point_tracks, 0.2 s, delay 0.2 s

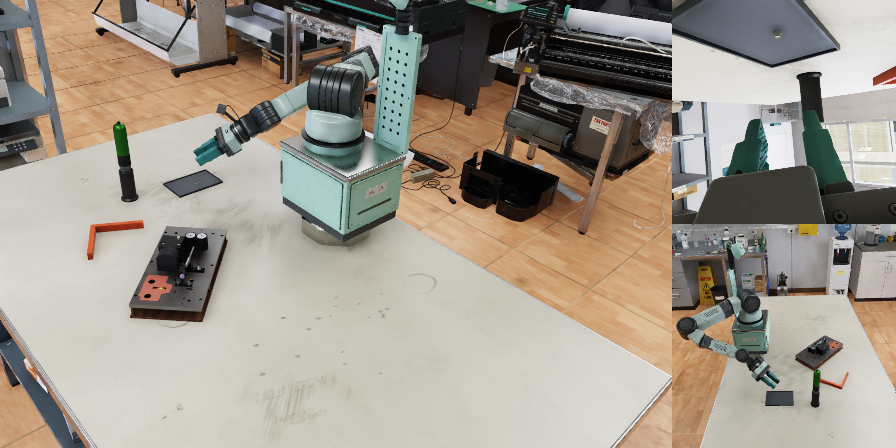R -396 -197 1813, -86 51 8, 28 59 -75, 32. Camera 933, 5 -84 -54
0: (234.1, 134.3, 1.804)
1: (198.2, 151.0, 1.832)
2: (200.3, 160.1, 1.793)

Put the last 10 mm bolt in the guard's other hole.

0: (236.4, 149.3, 1.829)
1: (200.2, 164.5, 1.854)
2: (201.2, 172.0, 1.816)
